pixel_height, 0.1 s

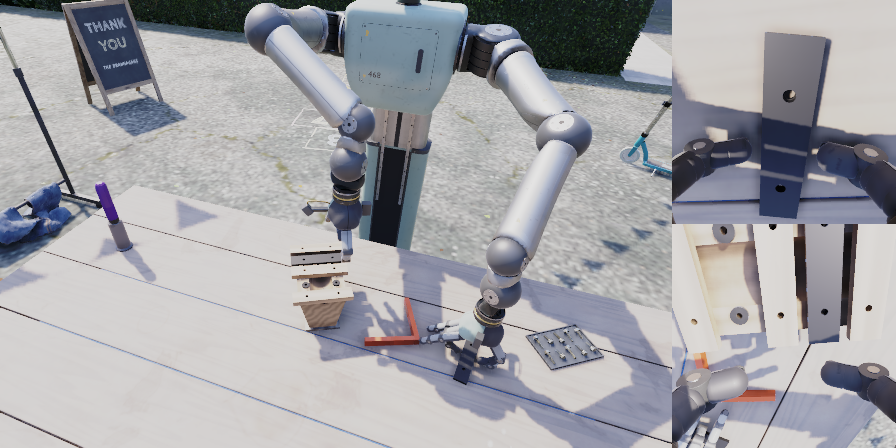R 33 623 710, -2 100 1, -13 -1 99, 45, tips 0 -32 129, 23 103 129, 0 31 131, -23 101 131. L 331 802 539, -5 100 1, 88 4 -48, 40, tips 0 30 129, 23 -101 131, 0 -28 131, -23 -105 127. Base. Camera 807, 2 61 79, 100 -3 0

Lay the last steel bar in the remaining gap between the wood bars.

R341247184500500500501t500500500i500500500m500500500r500502499 L465357000499499495500t500500500i500498498m500500500r500514511 B500500500
